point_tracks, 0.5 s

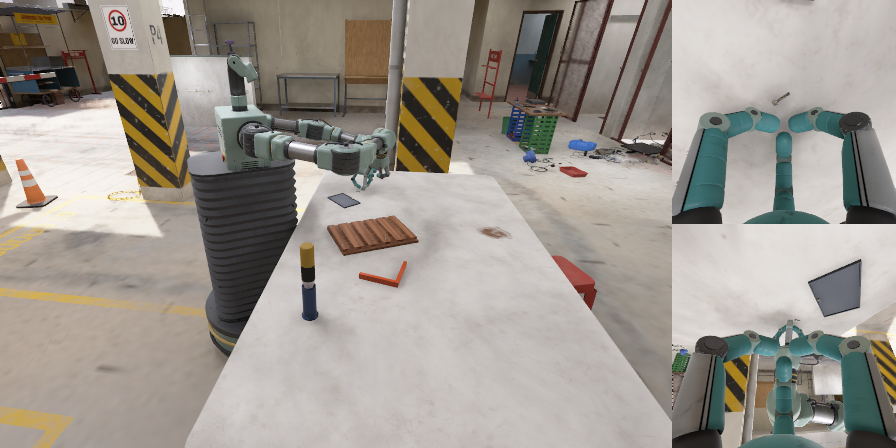R 174 -220 1564, -4 46 89, -89 -42 17, 14, tips 0 -15 133, 13 7 133, -13 7 133. L 135 -185 1831, -10 85 51, -92 -28 28, 12, tips 0 14 132, 12 -7 133, -12 -7 132. Base. Camera 702, 0 -88 -47
0: (377.9, 157.1, 1.457)
1: (377.3, 175.4, 1.561)
2: (370.3, 172.4, 1.567)
3: (0.000, -0.015, 0.133)
4: (0.013, 0.007, 0.133)
5: (-0.013, 0.007, 0.133)
10: (364.0, 166.3, 1.770)
11: (357.9, 187.0, 1.836)
12: (363.6, 188.5, 1.827)
13: (0.000, 0.014, 0.132)
14: (0.012, -0.007, 0.133)
15: (-0.012, -0.007, 0.132)
base: (0.000, 0.000, 0.000)

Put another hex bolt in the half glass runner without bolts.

5: (-0.012, 0.008, 0.133)
10: (359.4, 167.3, 1.762)
11: (352.9, 188.1, 1.826)
12: (358.7, 189.6, 1.818)
